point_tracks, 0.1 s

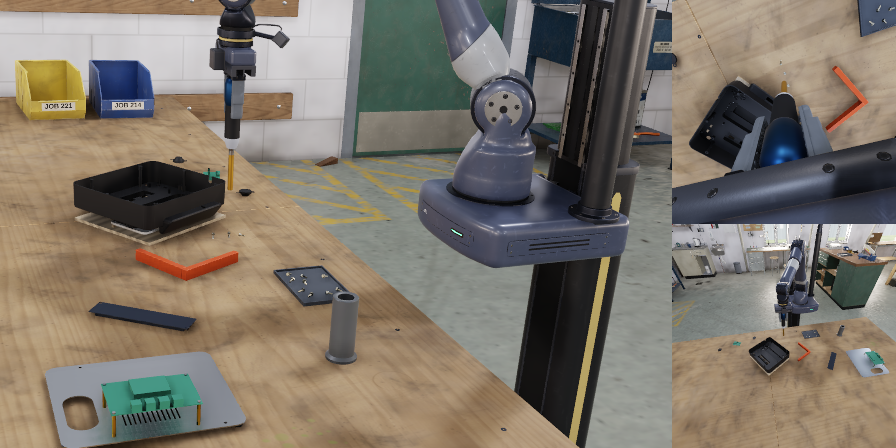R -193 -215 1781, -7 94 33, 39 33 -86, 34. Base. Camera 664, 8 -94 -33
0: (234.6, 44.6, 1.741)
1: (228.1, 105.3, 1.804)
2: (236.5, 111.9, 1.758)
base: (0.000, 0.000, 0.000)

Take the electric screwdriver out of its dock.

0: (234.7, 44.5, 1.741)
1: (230.8, 107.2, 1.790)
2: (233.9, 109.7, 1.772)
